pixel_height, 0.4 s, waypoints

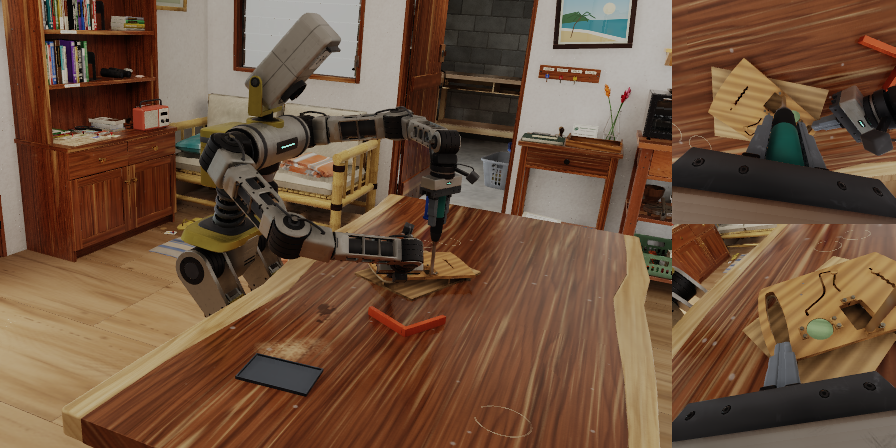R 186 624 1509, -9 58 81, 99 0 12, 0. L 298 481 1537, 1 100 0, -76 0 -65, 32. Base. Camera 669, 2 31 95, 100 -6 0

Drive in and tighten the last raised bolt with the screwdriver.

R390271045500500500500 L436219188500501500468 B500500500
